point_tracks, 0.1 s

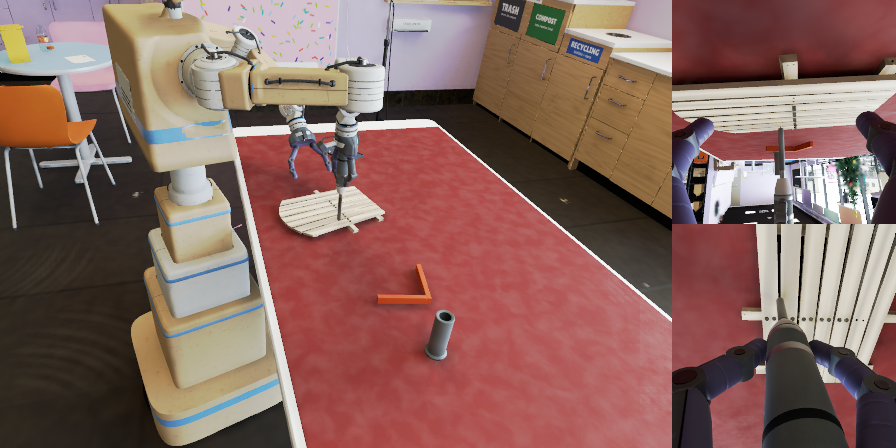R 18 -127 1269, -6 78 62, -51 -56 66, 25, tips 0 -18 144, 0 24 147. L -80 -174 1477, 30 95 -12, 88 -22 41, 109, tips 0 63 146, 0 -62 147. Base. Camera 758, 6 -83 -56
0: (344.4, 140.6, 1.195)
1: (345.5, 182.4, 1.255)
2: (337.3, 174.5, 1.284)
3: (0.000, -0.018, 0.144)
4: (0.000, 0.024, 0.147)
10: (300.6, 136.8, 1.491)
11: (328.3, 166.9, 1.503)
12: (293.0, 173.8, 1.451)
13: (0.000, 0.063, 0.146)
14: (0.000, -0.062, 0.147)
base: (0.000, 0.000, 0.000)

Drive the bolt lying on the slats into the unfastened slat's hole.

0: (344.5, 139.5, 1.193)
1: (344.1, 180.1, 1.257)
2: (338.6, 174.9, 1.277)
3: (0.000, 0.007, 0.132)
4: (0.000, -0.015, 0.128)
10: (300.3, 137.5, 1.492)
11: (327.9, 167.7, 1.505)
12: (292.6, 174.5, 1.452)
14: (0.000, -0.063, 0.147)
